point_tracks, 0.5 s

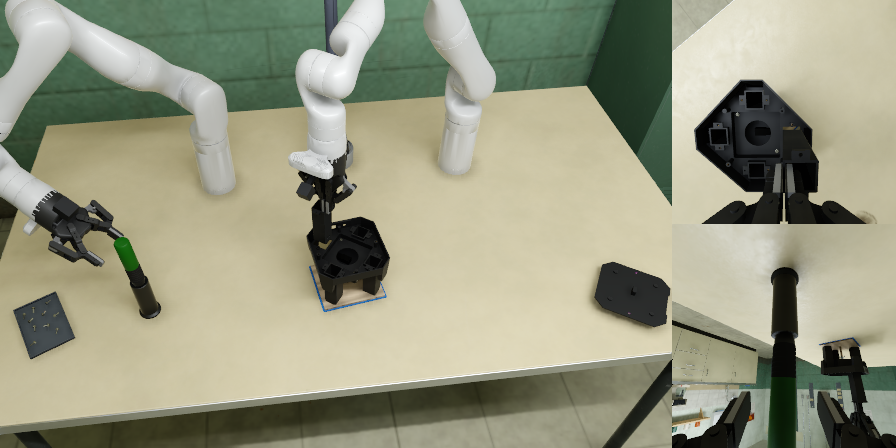R -475 48 1229, 80 59 13, 40 -67 63, 61. L -18 -46 1249, 0 68 73, -87 -36 33, 2. Camera 1121, -1 -68 -73
0: (54.5, 211.7, 1.214)
1: (91.6, 260.0, 1.204)
2: (116.7, 232.8, 1.255)
10: (326.0, 157.4, 1.162)
11: (322.0, 199.4, 1.253)
12: (330.9, 203.0, 1.246)

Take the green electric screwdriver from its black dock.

0: (71.1, 224.4, 1.219)
1: (108.5, 272.4, 1.209)
2: (132.6, 244.6, 1.259)
10: (326.1, 161.1, 1.169)
11: (322.5, 202.7, 1.260)
12: (330.7, 206.0, 1.253)
